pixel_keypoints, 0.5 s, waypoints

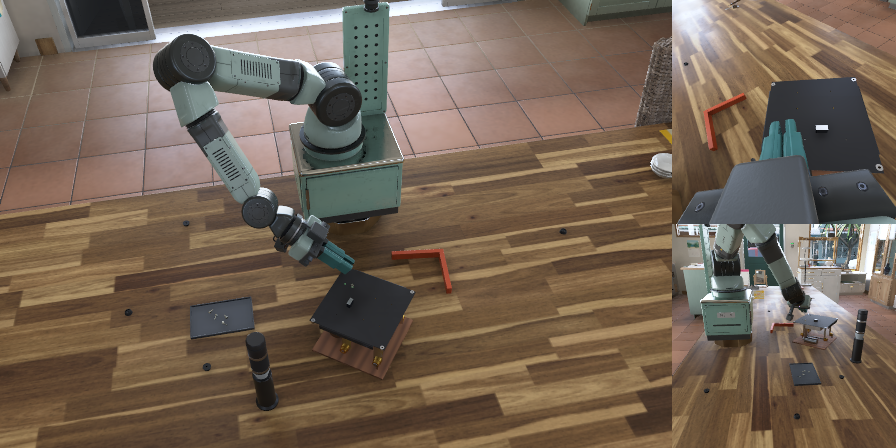R 22 89 1392, 81 55 19, -29 67 -68, 6. Camera 1213, -3 -71 -70

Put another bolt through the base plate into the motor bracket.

R455540533507564510504574513
